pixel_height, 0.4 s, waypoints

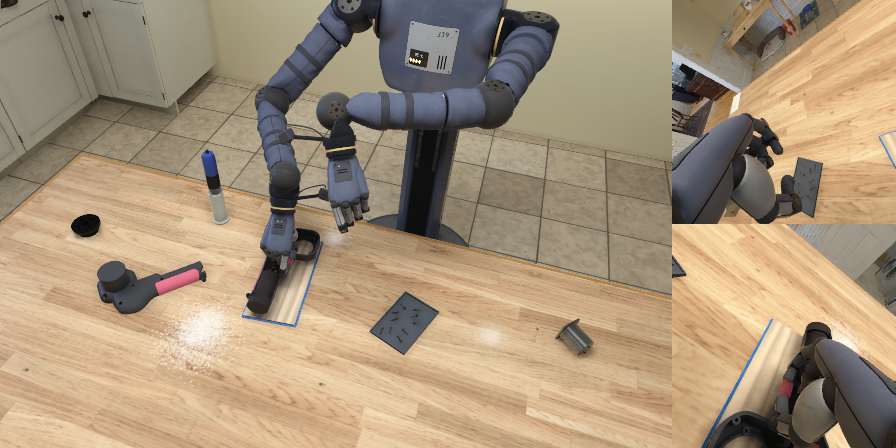R -109 975 845, 10 99 0, -25 3 -97, 8, tips 17 30 107, 18 62 108, 6 45 63, -10 43 56, -22 42 51. L 20 742 759, 14 99 0, -7 1 100, 16, tips 17 -25 106, 17 -69 107, 6 -44 74, -10 -40 66, -22 -39 60. Base. Camera 1016, 0 70 71, 100 0 0

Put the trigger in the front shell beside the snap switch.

R289265039500500500492t499503498i501494497m500500501r500500500l500500500 L343221274500500500501t500500500i500500500m500500500r500500500l500500500 B500500500
